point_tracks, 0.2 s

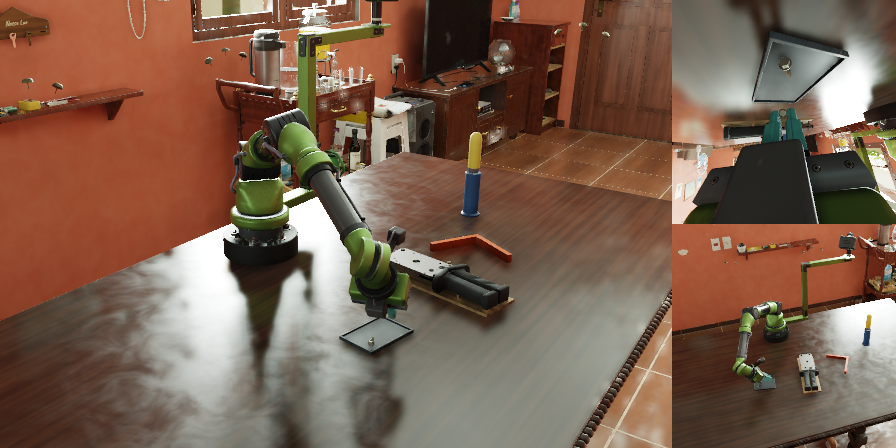R 92 151 1304, 18 44 88, -96 -12 26, 11. Camera 658, 1 -93 -36
0: (377.5, 282.7, 1.199)
1: (394.7, 308.5, 1.300)
2: (378.1, 306.0, 1.308)

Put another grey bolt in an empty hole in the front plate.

0: (387.1, 255.0, 1.227)
1: (399.9, 290.0, 1.322)
2: (389.2, 288.4, 1.327)
